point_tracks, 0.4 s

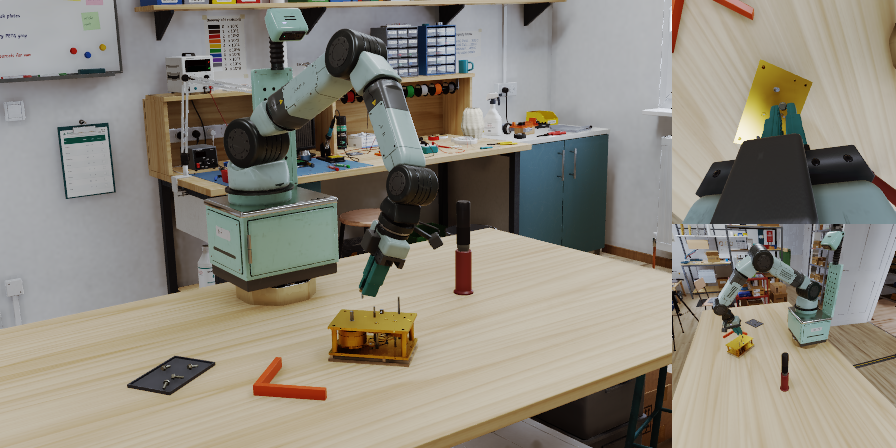R 64 123 1616, -34 87 36, -27 -46 85, 11. Camera 624, -4 -97 -23
0: (390.6, 232.7, 1.573)
1: (370.4, 290.2, 1.604)
2: (365.6, 282.0, 1.629)

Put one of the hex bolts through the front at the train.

0: (429.4, 235.4, 1.611)
1: (408.6, 293.8, 1.616)
2: (405.1, 290.7, 1.635)
